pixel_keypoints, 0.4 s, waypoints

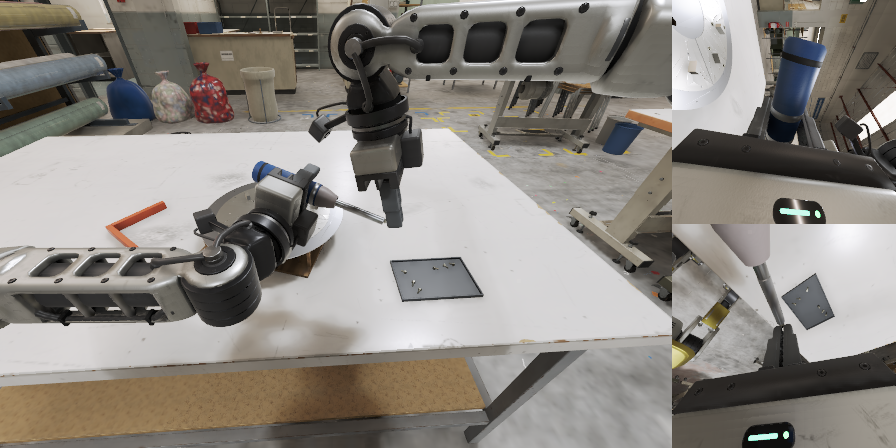R 82 -10 374, 26 81 53, 31 -59 75, 2. L -42 -63 411, 31 -58 76, 23 -72 -65, 34. Base. Head -4 38. Camera 398, 0 -79 -62

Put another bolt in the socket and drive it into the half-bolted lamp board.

R537359501551490506553480497 L434506498474430525471446472
